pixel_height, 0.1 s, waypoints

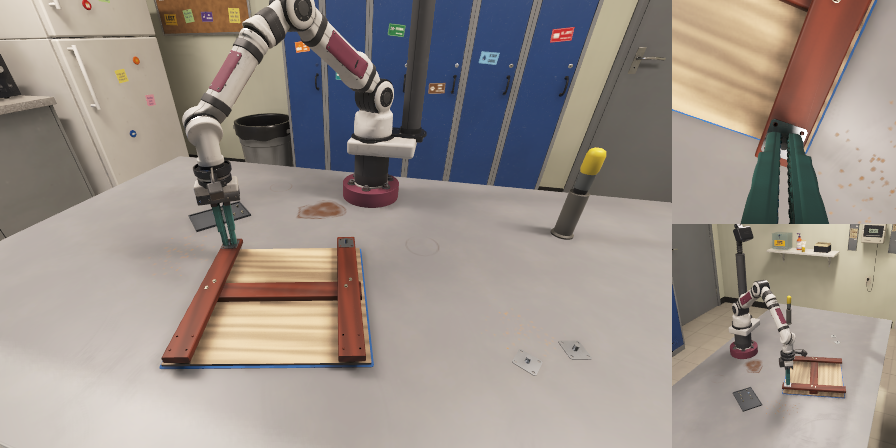R -244 384 571, 0 100 0, -96 0 -26, 6. Camera 434, -1 52 85, 100 2 0

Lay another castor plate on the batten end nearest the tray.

R229239047501501500495
